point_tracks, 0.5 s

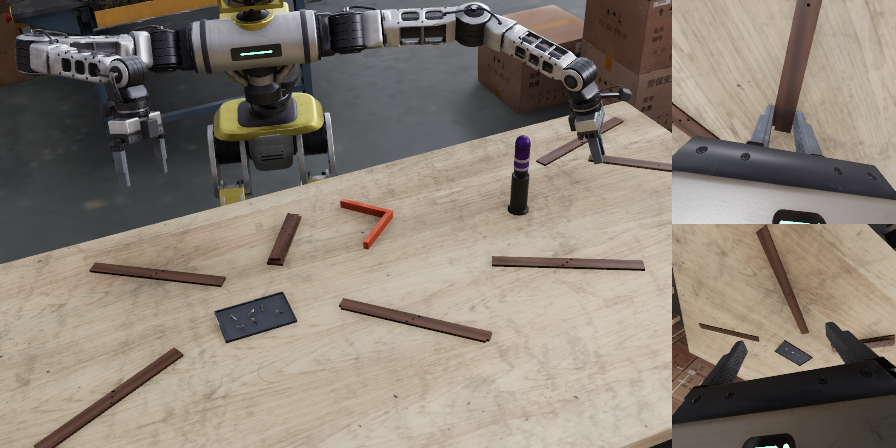R -398 -104 1734, 9 96 27, 44 -28 85, 110. L 616 -163 1964, 35 81 46, -35 57 -74, 28. Base. Camera 1139, -7 -81 -59
0: (133.5, 115.3, 1.702)
1: (121.9, 180.4, 1.679)
2: (162.0, 165.8, 1.789)
10: (586.8, 108.5, 1.909)
11: (596.5, 158.7, 1.947)
12: (598.9, 148.3, 1.982)
base: (0.000, 0.000, 0.000)

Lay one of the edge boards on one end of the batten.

10: (589.9, 82.3, 1.871)
11: (600.1, 132.5, 1.913)
12: (601.9, 125.1, 1.939)
